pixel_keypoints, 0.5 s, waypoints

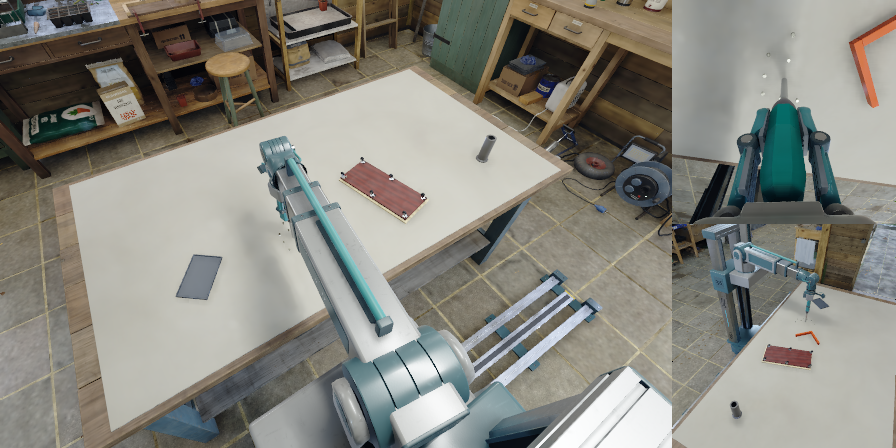R -143 -36 987, 2 62 79, 68 -58 44, 28. Base. Camera 902, 0 -61 -79

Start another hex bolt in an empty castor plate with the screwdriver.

R447427477449474485455468473
